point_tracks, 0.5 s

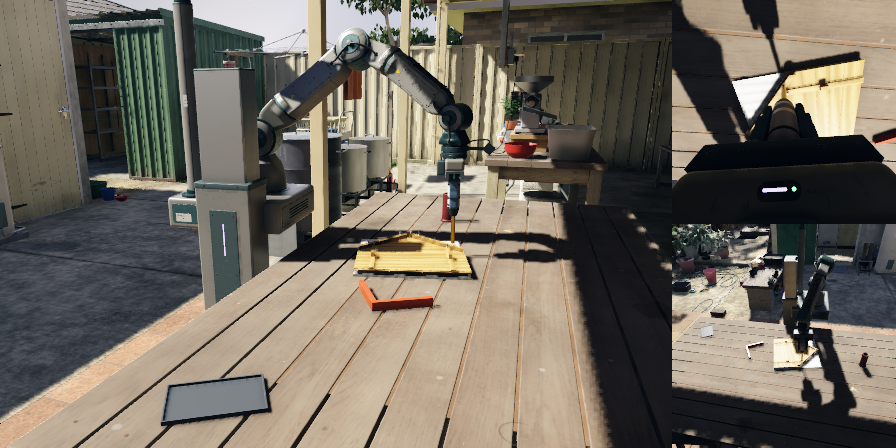R 312 -56 1389, 3 97 25, -19 25 -95, 32. Base. Camera 451, -1 -97 -25
0: (453.6, 156.8, 1.360)
1: (452.0, 199.8, 1.414)
2: (452.4, 203.9, 1.365)
base: (0.000, 0.000, 0.000)

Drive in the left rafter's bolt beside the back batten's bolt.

0: (453.6, 159.1, 1.361)
1: (451.6, 202.2, 1.412)
2: (451.9, 205.7, 1.372)
